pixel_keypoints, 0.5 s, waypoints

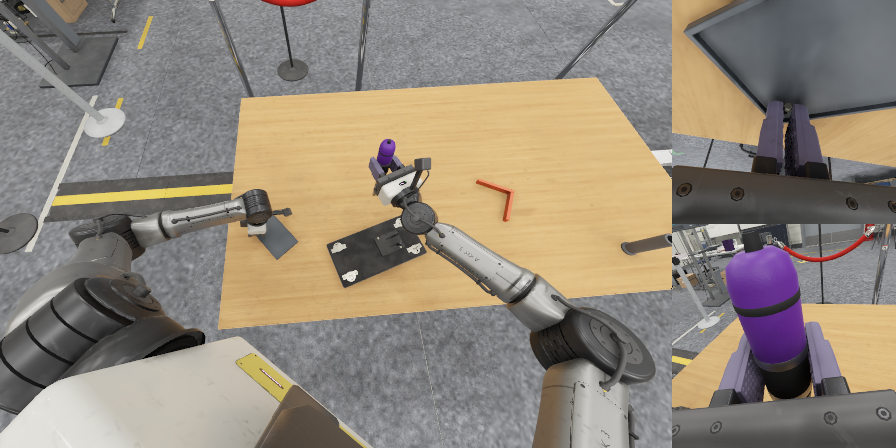R 114 -156 562, -44 -84 31, 90 -41 16, 36. L -280 18 781, -33 40 85, 18 92 -36, 7. Base. Head 34 68. Camera 1515, 0 -37 -93

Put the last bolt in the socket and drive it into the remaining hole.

R570464499540408504547404493 L420483494420509498419503493 B500500500 E499500
